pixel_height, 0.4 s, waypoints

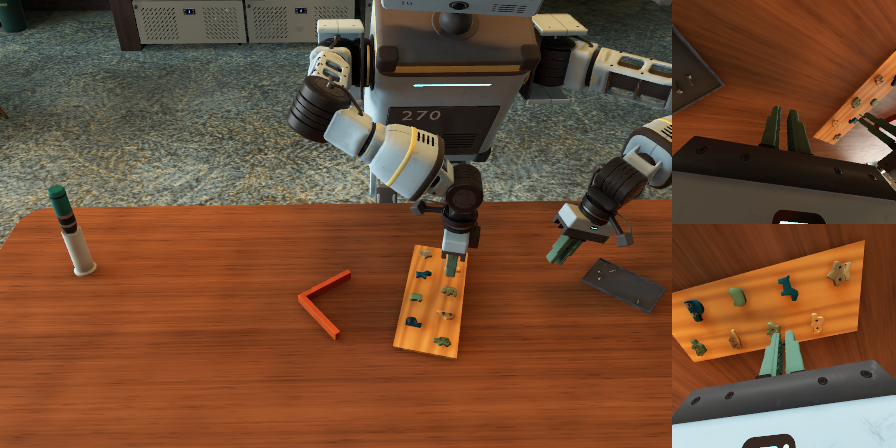R 239 836 888, 0 100 0, 24 0 97, 6. L 464 820 906, -37 93 -1, -91 -37 -17, 11. Base. Camera 893, 0 63 78, 100 0 0

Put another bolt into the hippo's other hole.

R450268058500500500494 L574254071517452491500
